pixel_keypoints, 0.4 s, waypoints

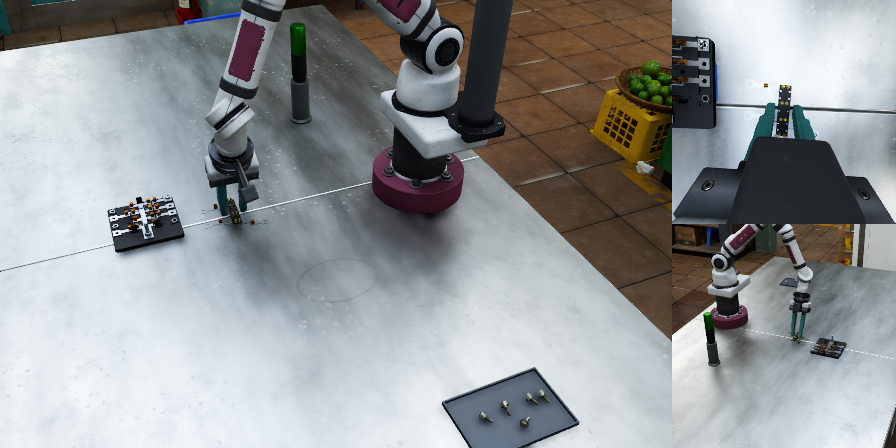R -183 -31 1153, -11 52 85, 94 -21 26, 23. Camera 728, 0 -77 -63

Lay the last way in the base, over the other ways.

R396415501391477503403473498
